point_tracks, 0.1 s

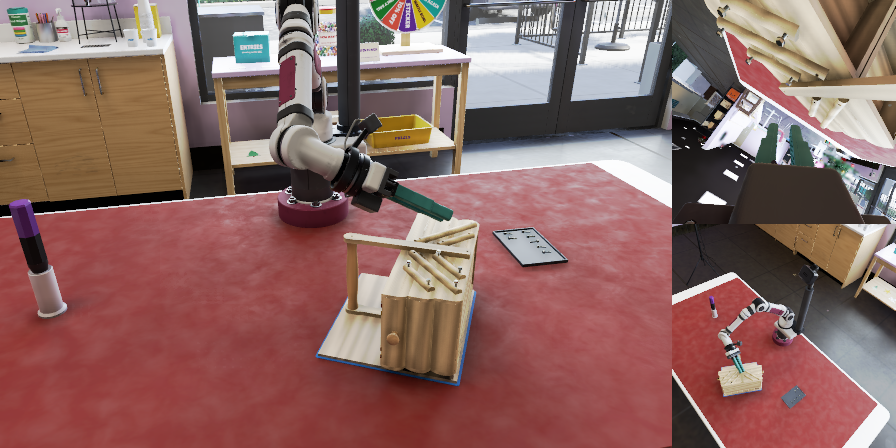R 159 -16 833, 89 38 25, -28 3 96, 13. Camera 570, -2 -89 -45
0: (370.4, 180.8, 0.803)
1: (444.6, 211.9, 0.817)
2: (434.5, 213.0, 0.848)

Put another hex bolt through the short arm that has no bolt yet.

0: (397.8, 174.5, 0.816)
1: (464.2, 207.7, 0.848)
2: (449.8, 212.1, 0.876)
